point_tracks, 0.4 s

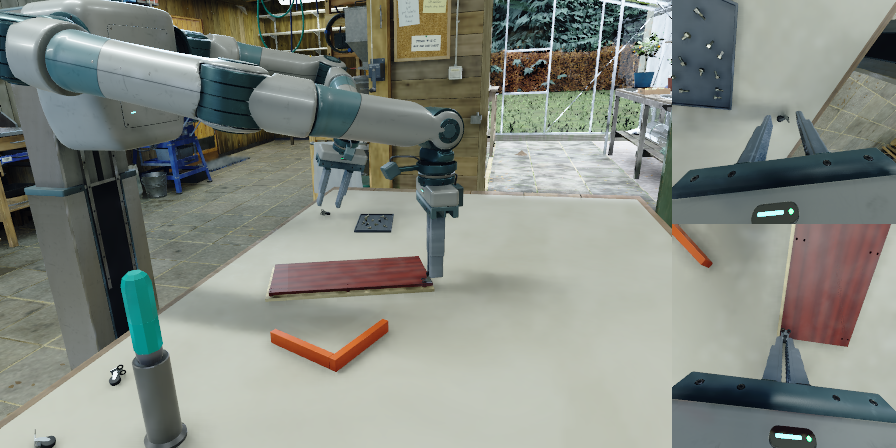R 185 84 884, 5 95 31, -3 -30 95, 7. L -20 -64 1355, -24 81 53, -95 -9 -31, 44. Base. Camera 1156, -5 -95 -30
0: (434.9, 206.1, 0.847)
1: (435.7, 270.8, 0.871)
2: (432.4, 265.2, 0.896)
10: (338.6, 163.8, 1.291)
11: (317.3, 199.5, 1.345)
12: (338.7, 201.8, 1.365)
base: (0.000, 0.000, 0.000)

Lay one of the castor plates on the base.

0: (435.3, 206.7, 0.848)
1: (435.7, 270.8, 0.875)
2: (433.2, 266.5, 0.894)
10: (338.6, 163.8, 1.291)
11: (317.4, 199.5, 1.345)
12: (338.8, 201.8, 1.365)
